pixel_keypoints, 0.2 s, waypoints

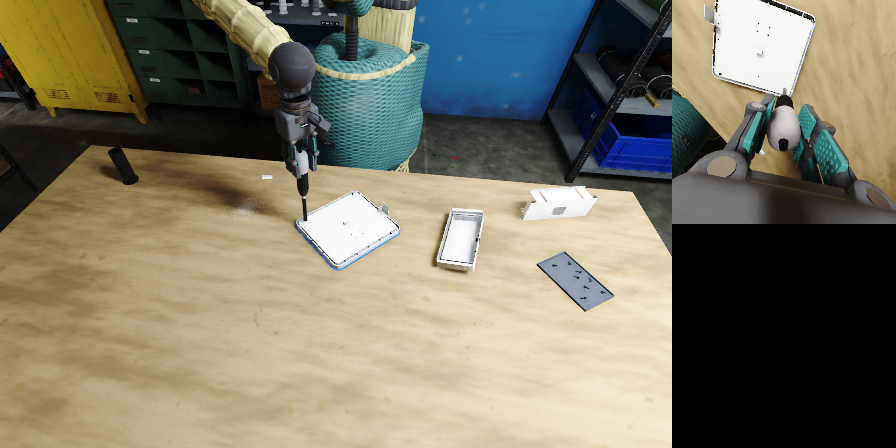R -83 -143 862, 0 68 73, -80 44 -40, 33. Base. Camera 750, -1 -68 -73

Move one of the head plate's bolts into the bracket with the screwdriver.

R459341504468405496460410511 B500500500
